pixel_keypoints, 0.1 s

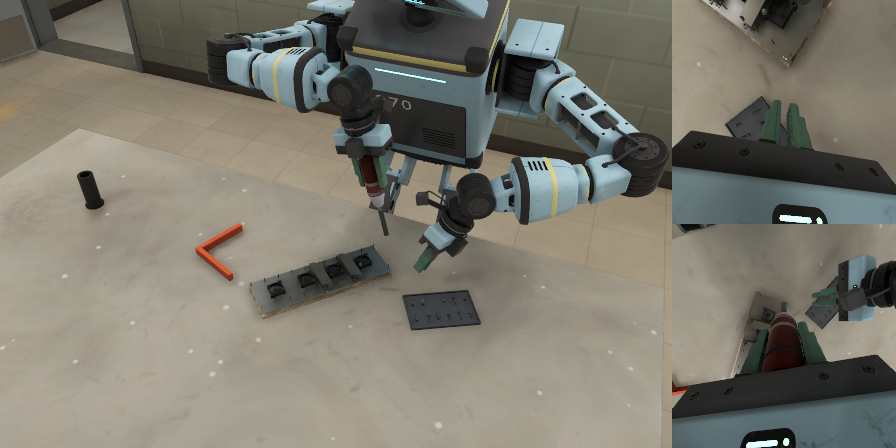R 78 -92 1197, 25 82 52, 84 9 -54, 37. L 188 89 1237, -41 69 59, 64 -24 73, 10. Base. Camera 921, 0 -77 -64

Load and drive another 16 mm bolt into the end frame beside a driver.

R521347513530423507549422509 L619509483602568484592572489 B500500500
